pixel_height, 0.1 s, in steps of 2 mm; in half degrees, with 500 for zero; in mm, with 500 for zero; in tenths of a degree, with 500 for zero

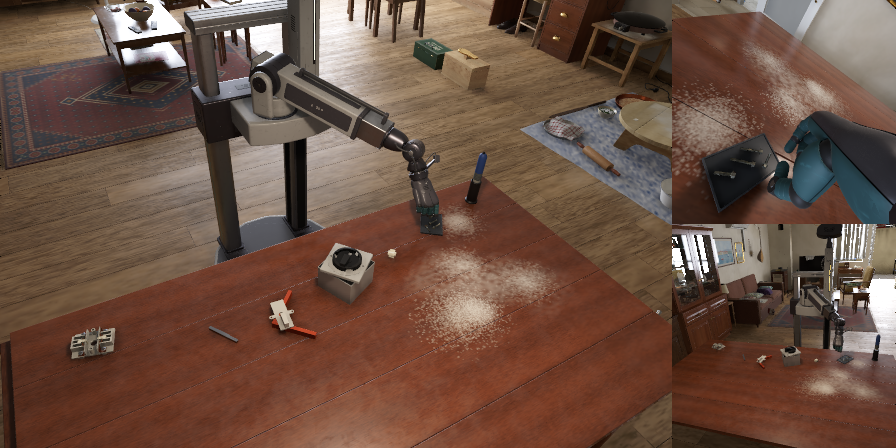R 354 1088 1312, 5 99 14, 39 11 -92, 1, tips 18 33 102, 19 62 102, 6 35 84, -8 31 76, -18 31 68. Base. Camera 1919, 2 66 75, 100 -3 0

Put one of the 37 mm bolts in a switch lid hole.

R430213410502491498499t502513495i503487494m500498496r500499496l502500496
